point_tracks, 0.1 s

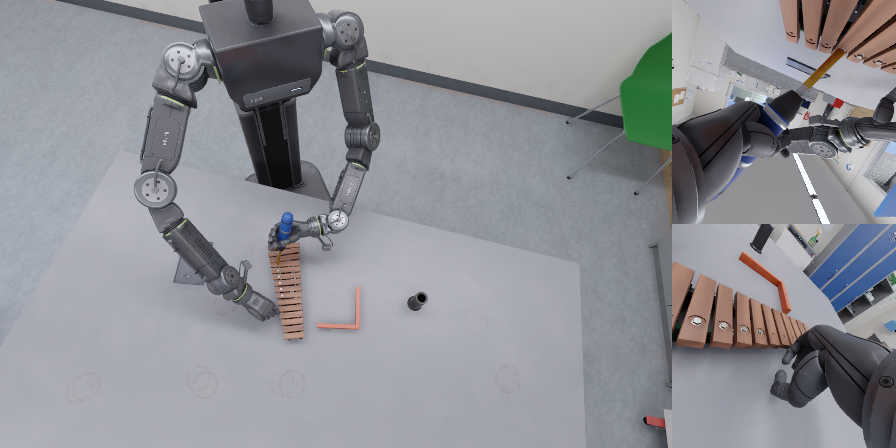R -208 267 1101, 7 46 89, 86 42 -29, 4, tips 15 27 90, 15 51 91, 5 36 62, -8 33 55, -18 33 50. L -178 66 1028, -56 55 -62, 83 36 -43, 0, tips 14 -48 101, 18 -60 104, 4 -34 103, -10 -49 102, -23 -48 90. Base. Camera 1137, 5 -40 -92
0: (258.6, 297.8, 0.994)
1: (265.7, 306.3, 1.104)
2: (271.8, 309.9, 1.097)
3: (0.015, 0.027, 0.090)
4: (0.015, 0.051, 0.091)
5: (0.005, 0.036, 0.062)
6: (-0.008, 0.033, 0.055)
7: (-0.018, 0.033, 0.050)
10: (299.9, 222.8, 1.102)
11: (276.9, 246.8, 1.023)
12: (271.8, 244.1, 1.032)
13: (0.014, -0.048, 0.101)
14: (0.018, -0.060, 0.104)
15: (0.004, -0.034, 0.103)
16: (-0.010, -0.049, 0.102)
17: (-0.023, -0.048, 0.090)
base: (0.000, 0.000, 0.000)

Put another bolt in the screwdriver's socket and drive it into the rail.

0: (258.6, 297.7, 0.994)
1: (265.7, 306.3, 1.104)
2: (271.7, 309.9, 1.097)
4: (0.015, 0.050, 0.092)
6: (-0.008, 0.033, 0.054)
10: (300.9, 220.8, 1.106)
11: (278.2, 242.7, 1.022)
12: (273.0, 240.2, 1.031)
13: (0.013, -0.060, 0.095)
14: (0.019, -0.056, 0.104)
15: (0.004, -0.030, 0.101)
17: (-0.022, -0.047, 0.090)
base: (0.000, 0.000, 0.001)
